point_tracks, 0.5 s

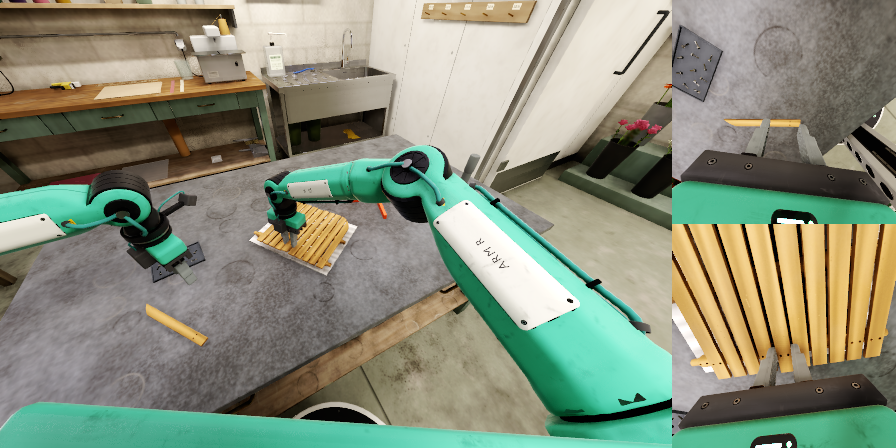R -151 58 740, -3 76 65, 89 32 -33, 21. L -341 110 501, 0 73 69, 84 38 -40, 41. Base. Camera 598, 0 -72 -69
0: (284.8, 211.8, 0.661)
1: (284.1, 238.4, 0.746)
2: (294.3, 242.6, 0.733)
10: (152.5, 235.1, 0.418)
11: (190.5, 278.4, 0.489)
12: (175.0, 265.9, 0.513)
base: (0.000, 0.000, 0.000)

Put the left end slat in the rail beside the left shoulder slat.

0: (284.7, 210.8, 0.659)
1: (282.2, 236.8, 0.746)
2: (296.2, 242.6, 0.728)
10: (152.6, 235.0, 0.418)
11: (190.5, 278.4, 0.489)
12: (175.1, 265.8, 0.513)
